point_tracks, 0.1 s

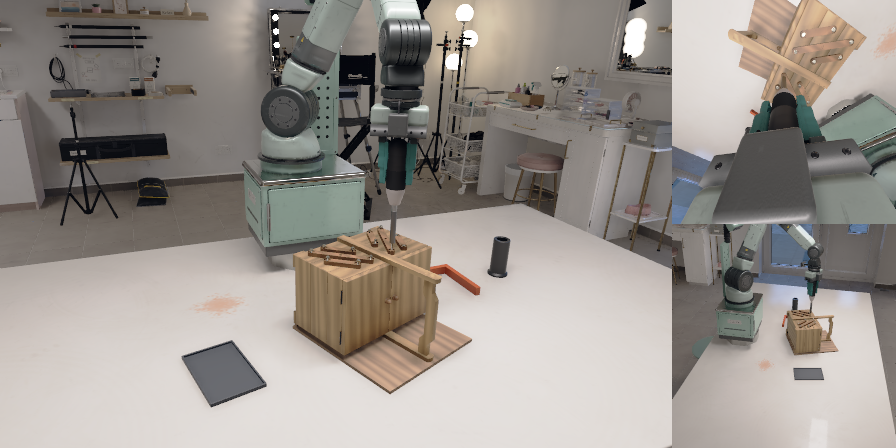R 107 -85 900, -2 94 35, -98 -8 17, 35. Camera 549, 2 -94 -35
0: (399.5, 106.5, 0.858)
1: (410.9, 176.2, 0.895)
2: (379.9, 174.1, 0.905)

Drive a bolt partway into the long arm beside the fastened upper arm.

0: (399.6, 106.8, 0.859)
1: (401.2, 175.8, 0.899)
2: (389.8, 175.0, 0.902)
